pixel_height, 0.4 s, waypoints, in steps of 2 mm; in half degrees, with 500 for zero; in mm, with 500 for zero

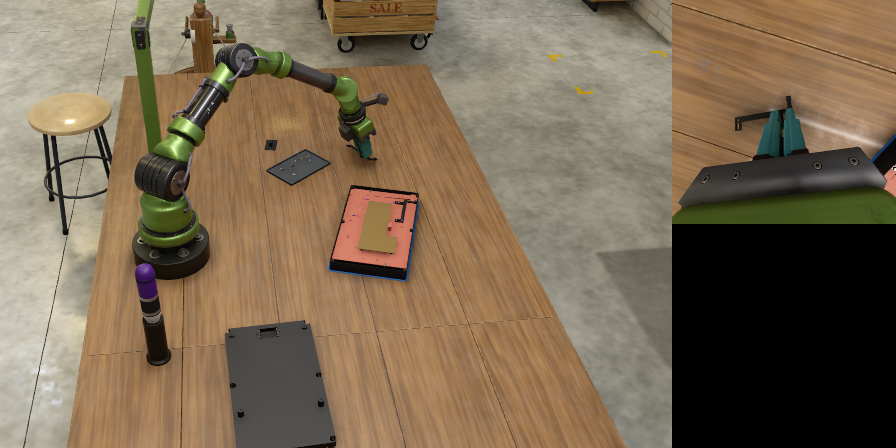R 109 1105 1763, 28 94 21, 59 0 -81, 8. Camera 1902, 2 61 79, 100 -3 0

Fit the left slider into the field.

R346160414500446500497
